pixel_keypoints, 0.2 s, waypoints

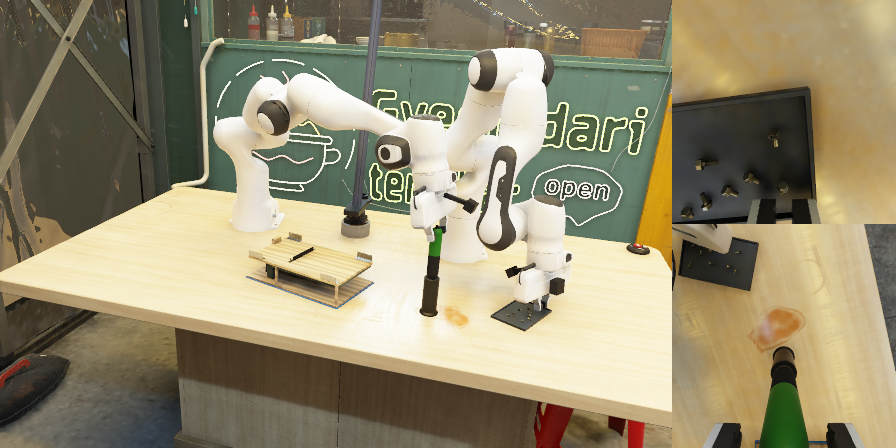R 248 20 1408, 14 96 23, -54 27 -80, 56. L 537 211 1501, 3 96 27, 79 -19 58, 10. Camera 717, 3 -94 -34

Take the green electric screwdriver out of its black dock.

R593447503604511503592524503 L705556501706618500699623500
